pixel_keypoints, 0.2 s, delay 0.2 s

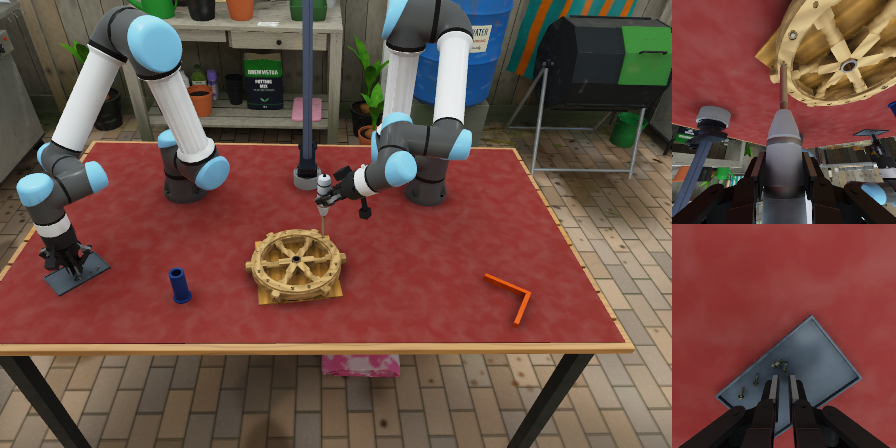R -725 119 1295, -5 74 67, -99 6 -13, 10. L -27 -77 1306, -66 20 73, -56 52 -65, 37. Camera 1001, 4 -76 -65

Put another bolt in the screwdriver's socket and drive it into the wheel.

R225519504246565503234566503 L519443501485465503494453498
